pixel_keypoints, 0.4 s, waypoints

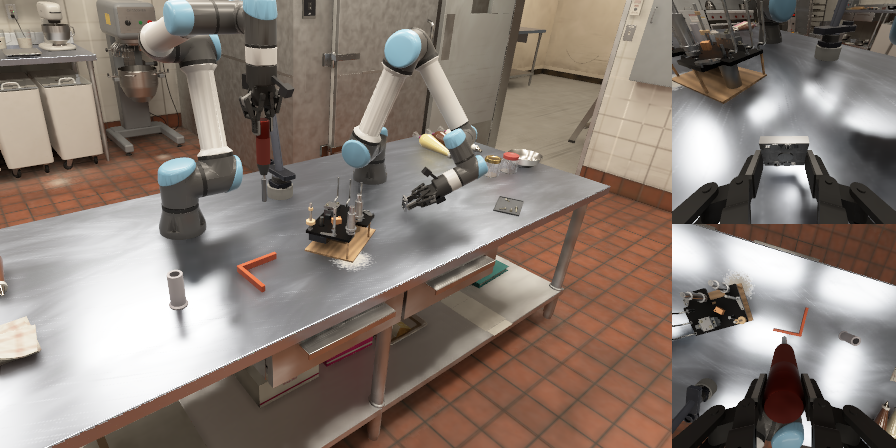R -188 -256 1215, -5 88 47, -60 35 -72, 37. L 277 -81 1755, -88 46 12, -13 -46 88, 45. Camera 775, 4 -89 -46

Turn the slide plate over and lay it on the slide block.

R425277500429347489423350510 L582390433559426446561433449
